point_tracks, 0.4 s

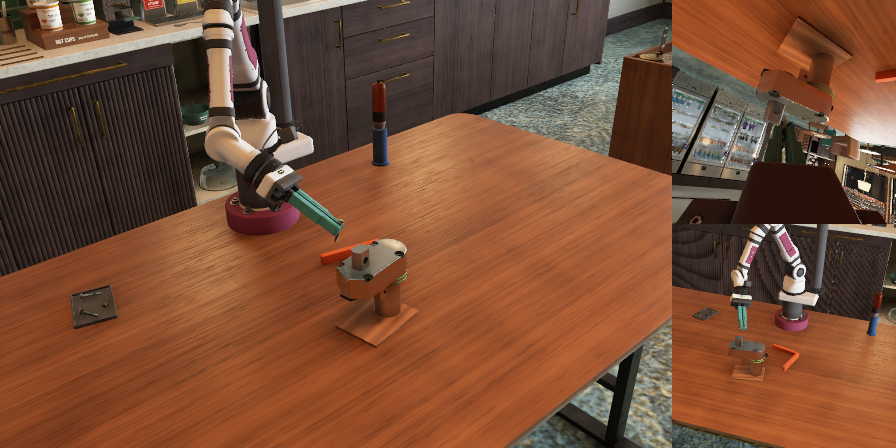R -3 4 1114, 79 61 -11, 35 -29 89, 4. Camera 737, -5 -87 -49
0: (277.8, 182.8, 1.127)
1: (330.9, 227.6, 1.104)
2: (335.8, 223.4, 1.125)

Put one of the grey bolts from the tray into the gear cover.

0: (313.8, 198.3, 1.114)
1: (379.1, 227.7, 1.098)
2: (381.2, 222.2, 1.115)
